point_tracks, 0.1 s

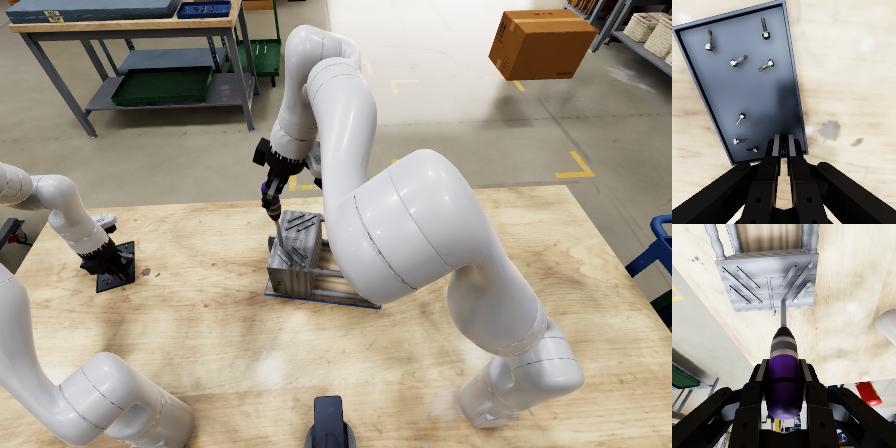R -133 -62 701, -37 53 76, -19 76 -62, 33. L -585 133 915, 0 63 77, 98 -13 11, 6. Camera 821, 0 -63 -77
0: (286.1, 153.2, 0.609)
1: (274.8, 184.2, 0.717)
2: (266.9, 202.2, 0.684)
10: (94.8, 246.5, 0.822)
11: (124.1, 271.5, 0.917)
12: (113.8, 273.0, 0.914)

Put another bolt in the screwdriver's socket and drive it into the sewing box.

0: (286.1, 155.6, 0.615)
1: (274.3, 188.1, 0.719)
2: (268.1, 202.2, 0.693)
10: (95.2, 247.2, 0.824)
11: (124.4, 272.1, 0.918)
12: (114.2, 273.6, 0.915)
